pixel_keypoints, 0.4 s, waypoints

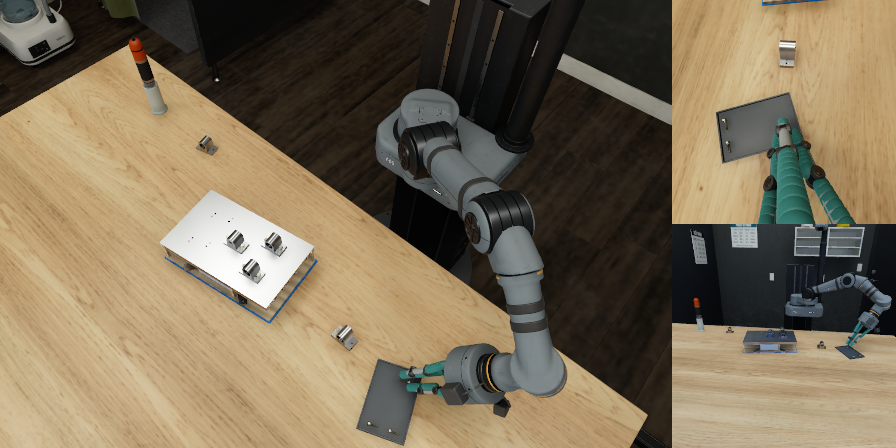R 151 307 1057, -55 28 79, -6 -95 29, 17. Base. Camera 1080, 0 -56 -83

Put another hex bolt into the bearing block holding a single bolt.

R614723507573744506571715506 B500500500
